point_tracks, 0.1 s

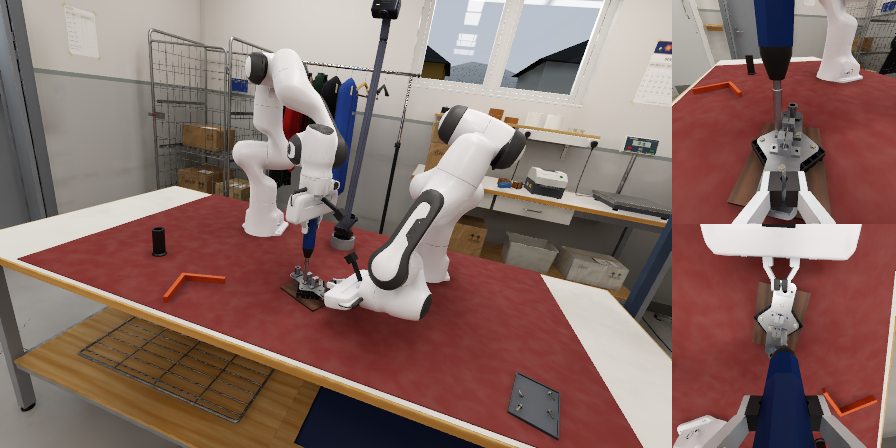R -74 8 957, -13 93 35, -52 23 -82, 34. L -8 177 969, -83 -11 55, 55 -22 80, 3. Camera 576, 13 -93 -35
0: (314.1, 186.3, 0.915)
1: (315.0, 223.7, 0.979)
2: (304.2, 228.2, 0.935)
10: (368.1, 291.7, 0.903)
11: (334.4, 281.3, 0.978)
12: (330.0, 284.2, 0.959)

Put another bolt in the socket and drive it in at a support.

0: (314.1, 186.6, 0.915)
1: (314.0, 224.4, 0.975)
2: (305.2, 228.1, 0.939)
10: (368.1, 292.1, 0.904)
11: (334.7, 281.6, 0.980)
12: (329.7, 285.0, 0.959)
